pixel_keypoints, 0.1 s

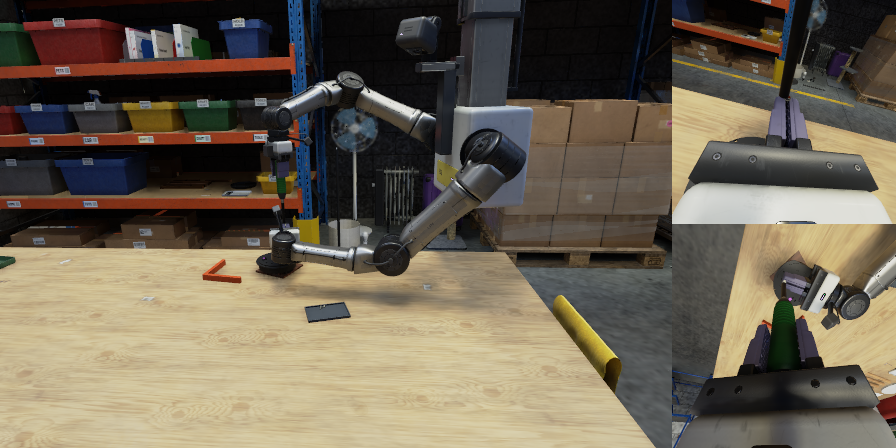R -182 -168 1384, 2 95 30, 55 24 -80, 30. L -170 21 1437, -8 -31 95, 100 -5 6, 3. Base. Camera 583, -3 -95 -31

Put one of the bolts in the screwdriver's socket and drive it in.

R441368501442422492445424509 L447526500452507500443508500 B500500500
